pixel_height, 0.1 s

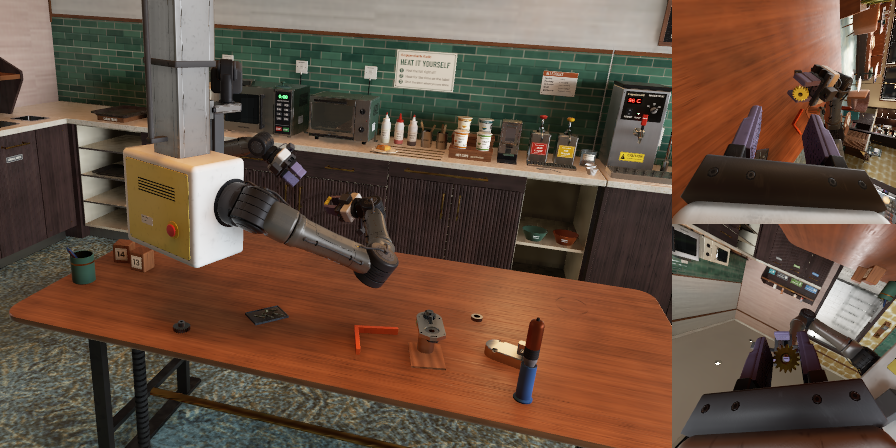R 21 592 1905, -79 14 60, -45 53 -71, 32. L -107 515 1962, 77 62 -14, 43 -67 -60, 52. Base. Camera 867, 2 33 94, 100 -6 0

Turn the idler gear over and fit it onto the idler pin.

R320197290497493514468 L296177350500500500500 B500500500
